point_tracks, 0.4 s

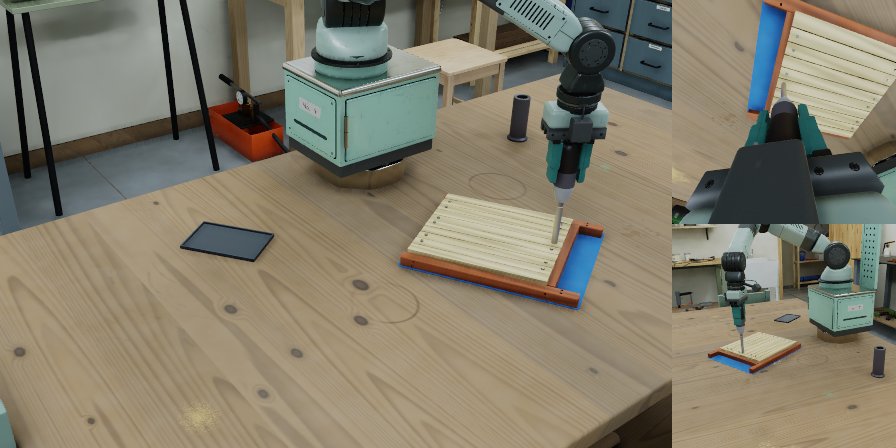R 391 -86 1363, 0 86 51, -100 1 -2, 36. Camera 778, 0 -87 -50
0: (575.5, 106.4, 1.301)
1: (581.1, 172.0, 1.363)
2: (548.3, 172.4, 1.362)

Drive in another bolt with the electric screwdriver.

0: (575.2, 108.2, 1.303)
1: (577.9, 173.7, 1.365)
2: (550.9, 174.0, 1.364)
